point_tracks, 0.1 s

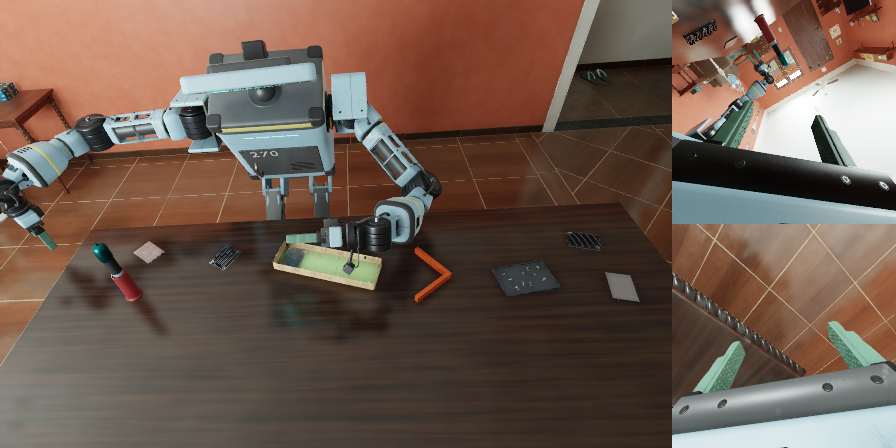R -943 48 1240, 8 72 69, -81 -36 47, 104. L -104 36 962, -100 5 6, -6 -1 -100, 72. Base. Camera 887, -8 -72 -69
0: (18.8, 210.2, 1.157)
1: (51.7, 245.2, 1.211)
2: (34.5, 230.7, 1.269)
10: (341.2, 235.2, 0.955)
11: (290.0, 238.0, 0.916)
12: (296.4, 237.1, 1.008)
base: (0.000, 0.000, 0.000)

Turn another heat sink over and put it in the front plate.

0: (18.8, 210.2, 1.157)
1: (51.7, 245.3, 1.211)
2: (34.4, 230.7, 1.269)
10: (341.2, 235.3, 0.955)
11: (290.1, 238.1, 0.916)
12: (296.4, 237.1, 1.008)
base: (0.004, 0.027, 0.000)
